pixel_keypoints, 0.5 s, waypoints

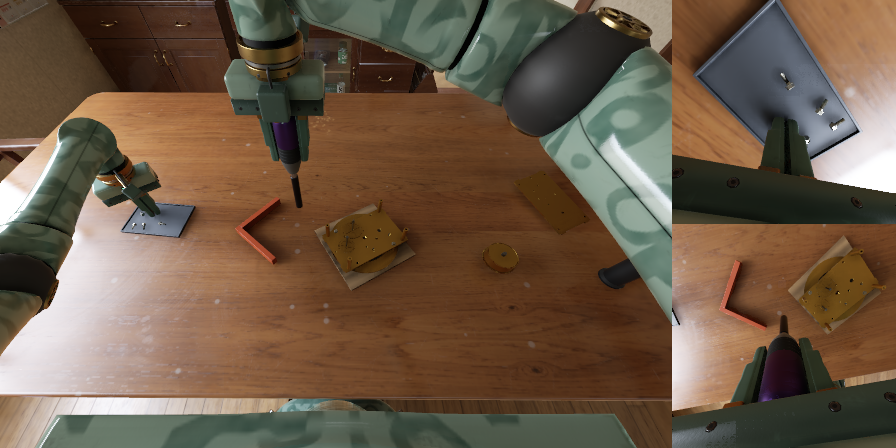R -71 -111 399, 0 58 81, 100 1 -1, 33. L -462 -34 656, 0 57 82, -84 45 -31, 3. Base. Head 0 55. Camera 533, 0 -57 -82

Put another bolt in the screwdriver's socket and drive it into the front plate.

R439264497447389498460390498 L280419476310474482317470478
